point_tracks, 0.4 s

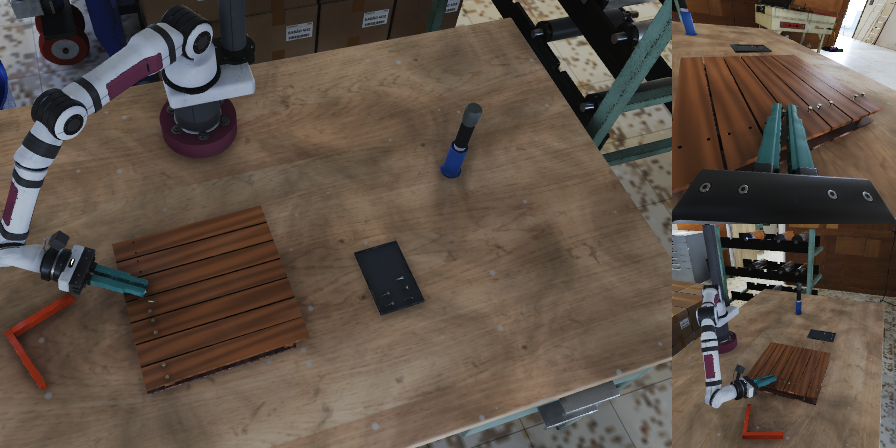R -370 119 1254, 94 30 17, -16 81 -56, 6. Camera 1210, 8 -52 -85
0: (75.0, 268.1, 1.234)
1: (141.1, 280.2, 1.261)
2: (136.7, 292.3, 1.247)

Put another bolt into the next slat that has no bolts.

0: (75.1, 268.6, 1.235)
1: (142.5, 277.2, 1.267)
2: (135.5, 296.2, 1.244)
